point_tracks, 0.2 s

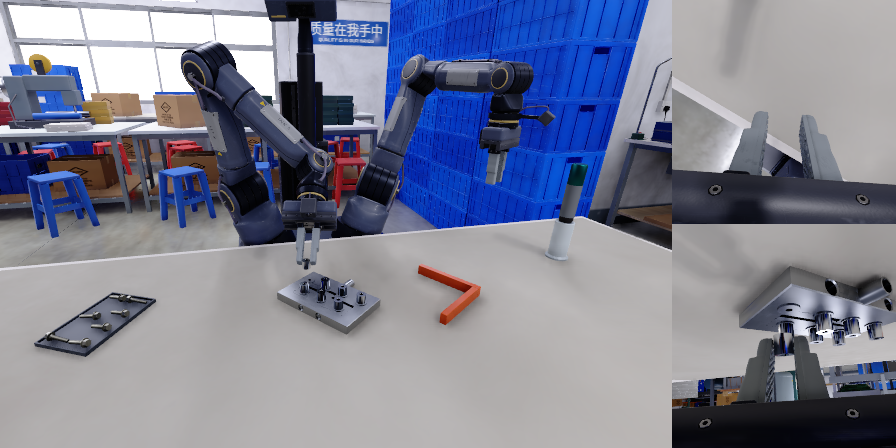R -58 67 683, -4 87 -48, 100 2 -4, 15. L 385 -112 841, -1 94 35, -72 24 -65, 25. Base. Camera 369, 0 -93 -36
0: (310.1, 205.3, 0.741)
1: (296.7, 256.6, 0.684)
2: (314.6, 257.1, 0.682)
10: (501.8, 126.0, 0.799)
11: (489.1, 178.4, 0.827)
12: (497.1, 175.6, 0.856)
base: (0.000, 0.000, 0.000)

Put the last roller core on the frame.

0: (314.0, 207.7, 0.745)
1: (303.9, 258.3, 0.684)
2: (318.3, 258.4, 0.683)
10: (501.7, 126.0, 0.799)
11: (489.0, 178.4, 0.827)
12: (497.0, 175.5, 0.856)
